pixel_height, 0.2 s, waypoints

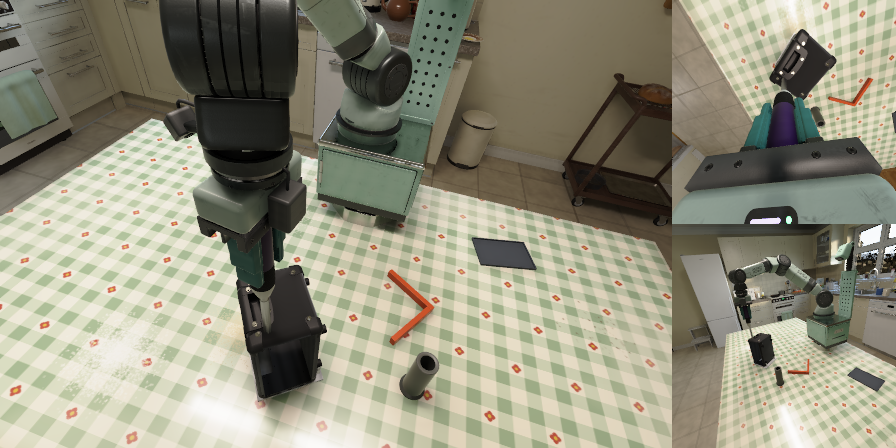R -57 292 232, 0 100 -1, 42 1 91, 30. Camera 651, 6 70 71, 100 -9 0

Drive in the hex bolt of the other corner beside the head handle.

R251255368502500495470
